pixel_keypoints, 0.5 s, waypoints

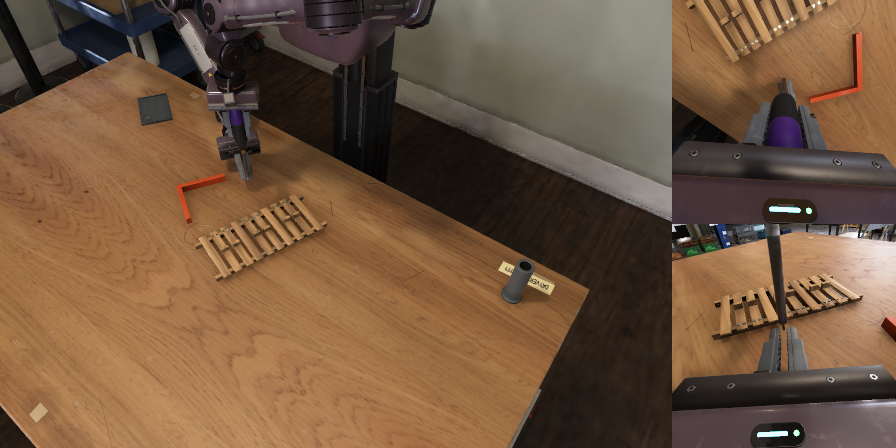R -237 -132 1324, 29 87 -40, -95 23 -21, 7. L -230 -223 1191, -1 67 75, -100 2 -3, 31. Base. Camera 964, 1 -66 -75

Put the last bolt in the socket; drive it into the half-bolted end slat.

R393349524407400528395406531 L388298477392365480400364479 B500500500
